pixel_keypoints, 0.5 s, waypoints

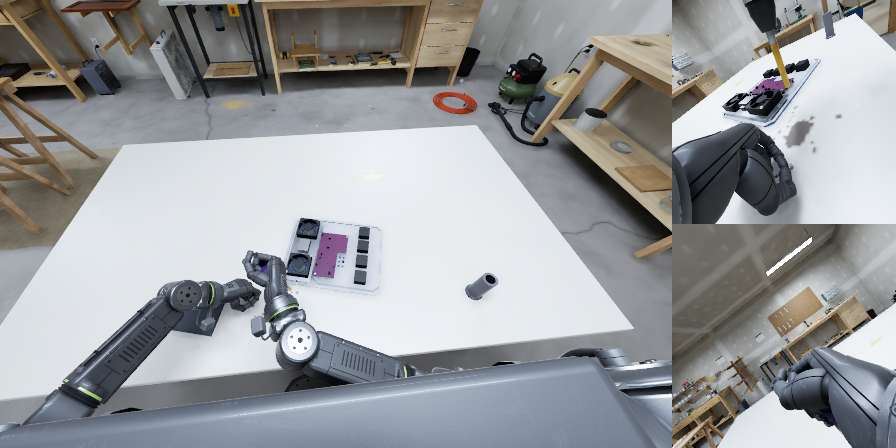R -190 76 501, -90 -29 32, 40 -84 38, 0, tips 29 55 85, 17 34 54, 5 31 58, -8 25 56, -18 24 54. L -239 230 685, 17 70 69, -69 59 -43, 0, tips 15 -34 89, 16 -45 91, 5 -37 55, -8 -35 49, -18 -34 44. Base. Head -6 54. Camera 1454, 0 -59 -81

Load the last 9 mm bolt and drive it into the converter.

R444627463387624449389608440t500501500i500506493m500508488r499510488l500511485 L395577507411619497418613495t500497499i500504498m500500499r500500500l500500500 B500500500 E499504
